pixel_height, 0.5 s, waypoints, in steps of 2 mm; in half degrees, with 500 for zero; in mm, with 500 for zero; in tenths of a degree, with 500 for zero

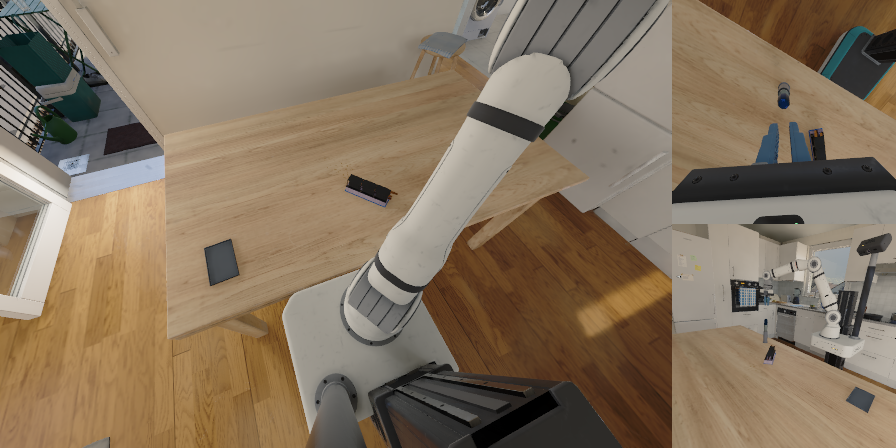R 437 405 542, 0 100 0, -57 1 -82, 14. Base. Camera 1517, 0 86 51, 100 0 0

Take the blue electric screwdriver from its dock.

R479153511501500500500
